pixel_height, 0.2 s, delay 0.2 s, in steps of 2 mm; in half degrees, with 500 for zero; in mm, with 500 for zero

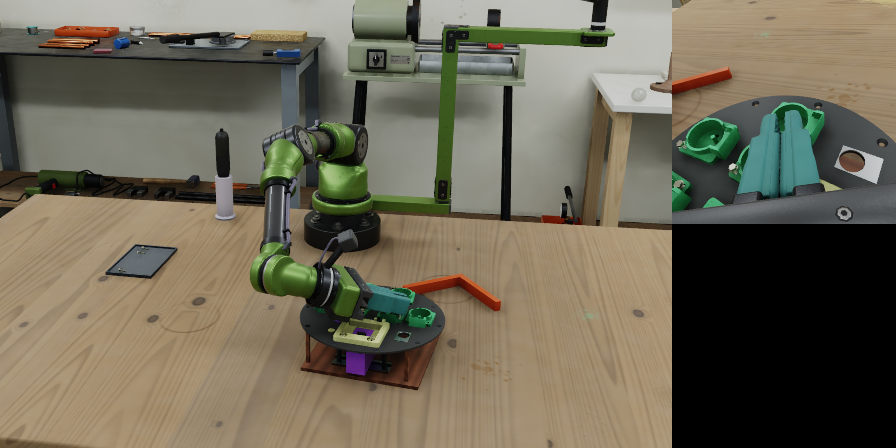R 105 609 1224, 90 35 27, 28 0 -96, 5. Camera 1466, 0 36 93, 100 -1 0

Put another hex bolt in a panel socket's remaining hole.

R398302428500500500505
